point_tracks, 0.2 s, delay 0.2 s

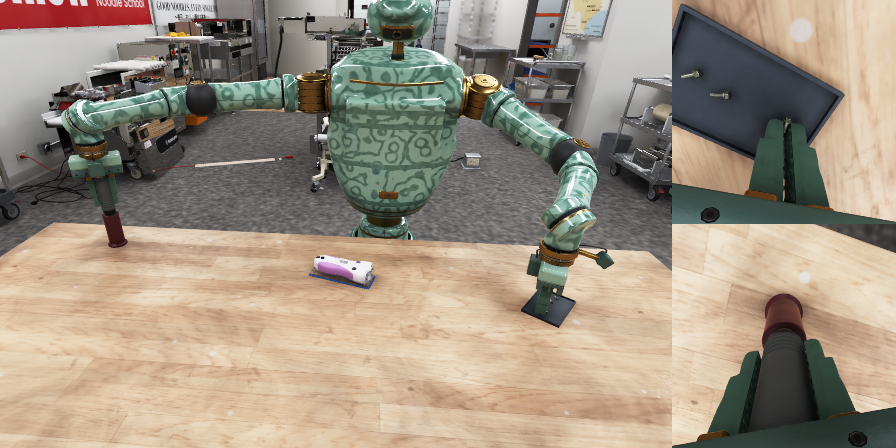R -600 -64 1069, -1 89 46, 90 -19 39, 32. L 438 177 873, -1 89 45, -47 40 -79, 4. Base. Camera 1326, 1 -89 -45
0: (93.2, 154.3, 1.014)
1: (94.2, 200.2, 1.059)
2: (116.4, 196.9, 1.079)
10: (554.7, 257.9, 0.818)
11: (540.0, 309.0, 0.863)
12: (540.7, 302.8, 0.882)
base: (0.000, 0.000, 0.000)

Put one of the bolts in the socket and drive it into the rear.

0: (93.2, 154.5, 1.014)
1: (96.3, 200.2, 1.061)
2: (114.2, 197.5, 1.078)
10: (556.0, 259.3, 0.818)
11: (541.2, 310.8, 0.862)
12: (542.0, 303.7, 0.883)
